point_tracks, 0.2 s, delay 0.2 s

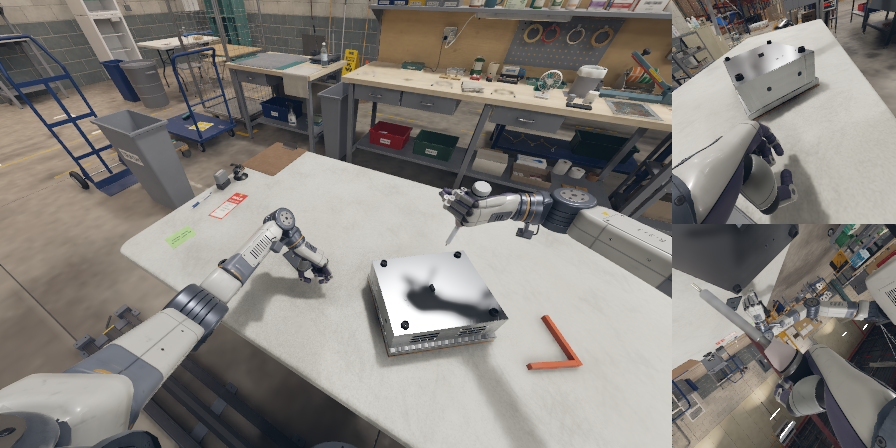R 259 -71 582, -60 -60 53, -77 60 -20, 0, tips 16 41 123, 17 49 125, 7 41 75, -10 39 73, -22 37 71. L -66 186 763, -3 92 38, -100 -5 4, 11, tips 17 -29 106, 17 -66 108, 6 -43 74, -10 -40 66, -21 -39 59. Base. Camera 1466, 0 -72 -70
0: (492.1, 223.2, 0.517)
1: (447.3, 190.5, 0.584)
2: (441.5, 195.4, 0.580)
3: (0.016, 0.041, 0.123)
4: (0.017, 0.049, 0.125)
5: (0.007, 0.041, 0.075)
6: (-0.010, 0.039, 0.073)
7: (-0.022, 0.037, 0.071)
10: (313.6, 248.6, 0.718)
11: (308.9, 282.5, 0.764)
12: (318.7, 283.1, 0.763)
13: (0.017, -0.029, 0.106)
14: (0.017, -0.066, 0.108)
15: (0.006, -0.043, 0.074)
16: (-0.010, -0.040, 0.066)
17: (-0.021, -0.039, 0.059)
base: (0.000, 0.000, 0.000)

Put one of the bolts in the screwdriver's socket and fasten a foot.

0: (504.2, 219.3, 0.565)
1: (462.6, 192.4, 0.645)
2: (457.2, 195.7, 0.640)
3: (0.024, 0.071, 0.108)
4: (0.024, 0.017, 0.106)
5: (0.007, 0.041, 0.071)
6: (-0.010, 0.040, 0.066)
7: (-0.021, 0.039, 0.060)
10: (313.6, 248.7, 0.718)
11: (308.8, 282.6, 0.764)
12: (318.7, 283.2, 0.762)
13: (0.017, -0.028, 0.107)
15: (0.006, -0.043, 0.075)
16: (-0.010, -0.040, 0.067)
